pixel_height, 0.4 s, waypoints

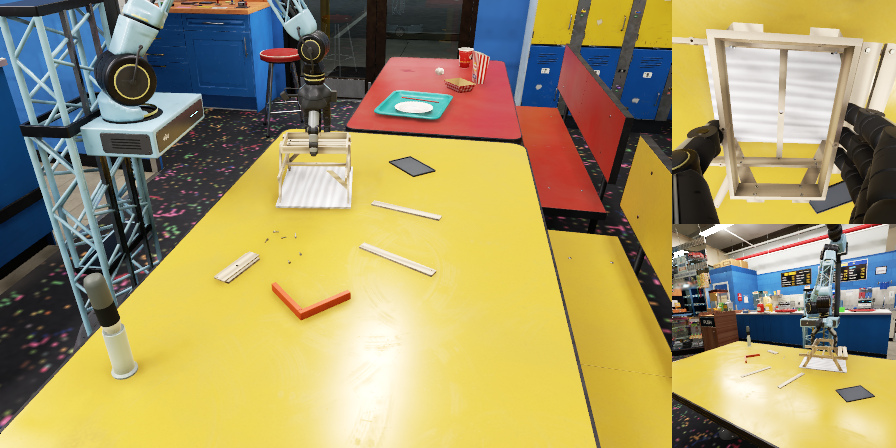R -68 563 1534, -1 100 2, 5 -2 100, 128, tips 0 -80 176, 30 72 178, 0 72 178, -30 72 178. Base. Camera 729, 0 49 87, 100 1 0

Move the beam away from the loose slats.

R315139164501500500485t500509501i500494501m500495501r500493500 B500500500
